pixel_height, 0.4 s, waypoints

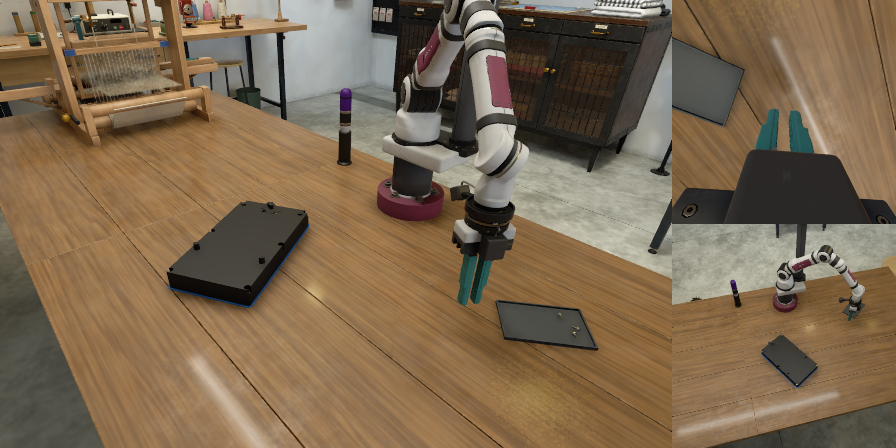R 227 467 548, -1 100 -2, -98 -1 -18, 11. Camera 538, 1 52 86, 100 -1 0

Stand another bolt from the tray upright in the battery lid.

R556296053503455499500
